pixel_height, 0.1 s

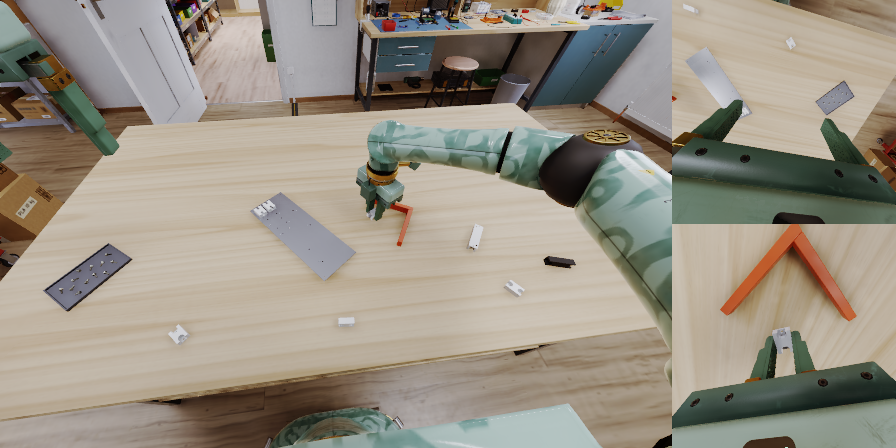R 100 473 424, 0 100 1, 60 1 -80, 22. L -329 157 243, 0 100 0, -99 0 -12, 110. Base. Camera 520, 0 78 63, 100 0 0

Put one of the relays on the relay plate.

R373211047500500500478 L049145362500500500500 B512516500
